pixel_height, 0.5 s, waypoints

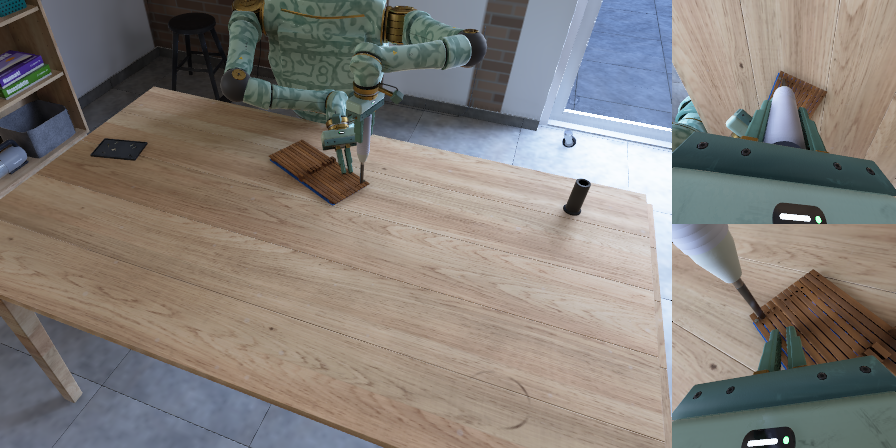R 38 919 1227, 20 64 -75, -97 0 -25, 10. L 80 769 1186, 0 100 0, -61 0 -79, 36. Base. Camera 948, 0 68 73, 100 -1 0

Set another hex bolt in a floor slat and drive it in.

R346169027500500500501 L363134179500501500490 B500500500
